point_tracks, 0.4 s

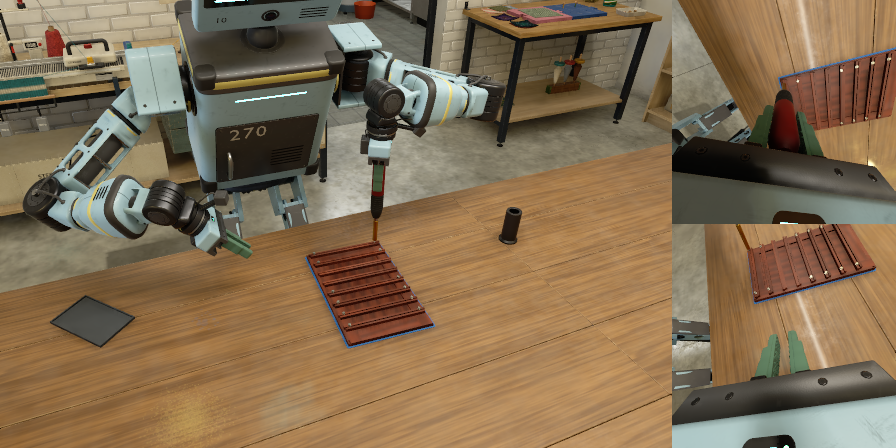R -201 56 1202, 67 47 57, 29 54 -79, 14. L 100 -99 1291, -1 82 57, -14 56 -81, 30. Base. Camera 1604, 1 -82 -57
0: (199.3, 222.8, 1.133)
1: (242.7, 244.1, 1.215)
2: (245.0, 252.9, 1.188)
10: (380.4, 134.6, 1.223)
11: (376.4, 186.4, 1.271)
12: (378.1, 175.7, 1.312)
base: (0.000, 0.000, 0.000)

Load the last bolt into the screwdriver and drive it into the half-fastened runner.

0: (199.3, 222.9, 1.133)
1: (242.7, 244.1, 1.215)
2: (245.1, 253.0, 1.188)
10: (380.4, 136.0, 1.225)
11: (376.8, 184.4, 1.285)
12: (377.5, 180.1, 1.302)
